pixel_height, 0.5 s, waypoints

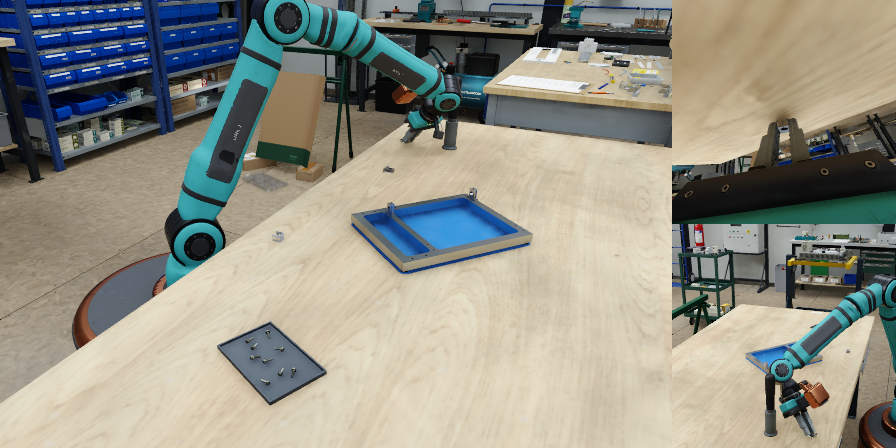R 241 497 1644, -37 77 52, -81 0 -58, 14. Base. Camera 518, 0 44 90, 100 0 0

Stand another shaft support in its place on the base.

R406130055492529496486
